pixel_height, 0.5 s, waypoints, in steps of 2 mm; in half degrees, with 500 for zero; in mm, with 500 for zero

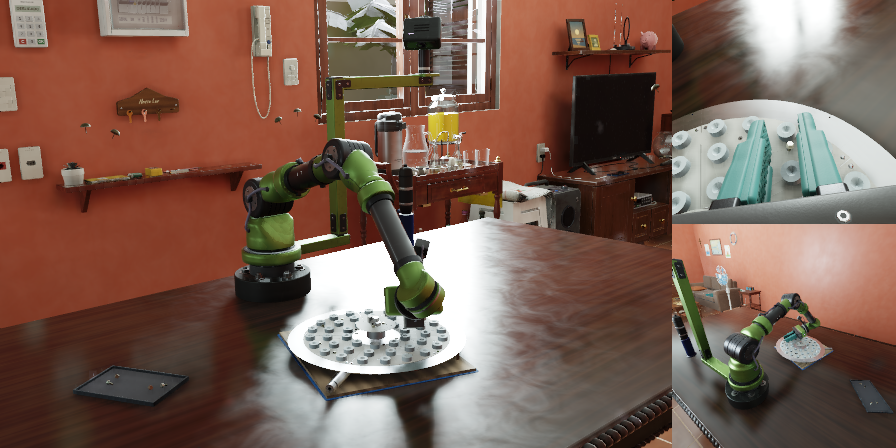R 118 418 1204, -1 40 92, 100 0 1, 24. Camera 1228, -1 21 98, 100 3 0

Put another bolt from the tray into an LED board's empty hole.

R406300409500500500501
